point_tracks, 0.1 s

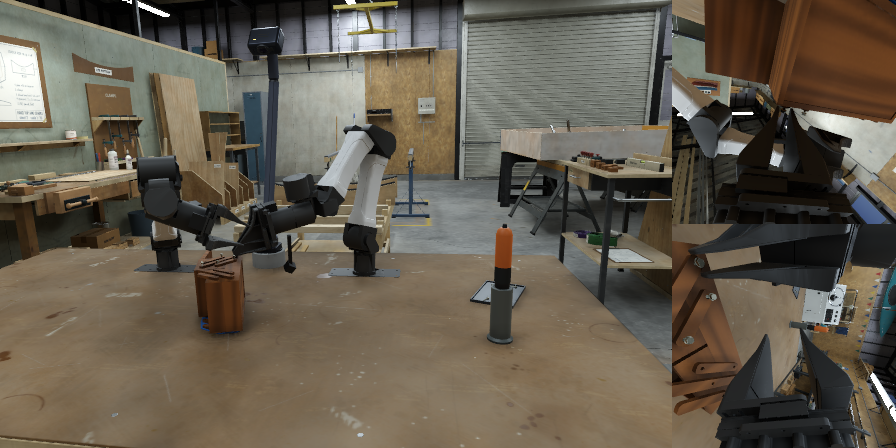R -202 23 1020, 90 34 28, 34 -94 2, 40. L -230 64 1107, -92 28 -27, 34 25 -91, 14. Camera 419, -3 -98 -21
0: (186.8, 214.5, 0.987)
1: (236.7, 246.6, 1.019)
2: (246.5, 220.4, 1.021)
10: (285.5, 235.9, 1.139)
11: (238.0, 252.7, 1.091)
12: (235.8, 248.4, 1.122)

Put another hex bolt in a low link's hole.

0: (186.9, 214.6, 0.987)
1: (236.8, 246.7, 1.019)
2: (246.5, 220.5, 1.021)
10: (285.5, 235.9, 1.139)
11: (238.2, 253.1, 1.088)
12: (235.6, 247.9, 1.125)
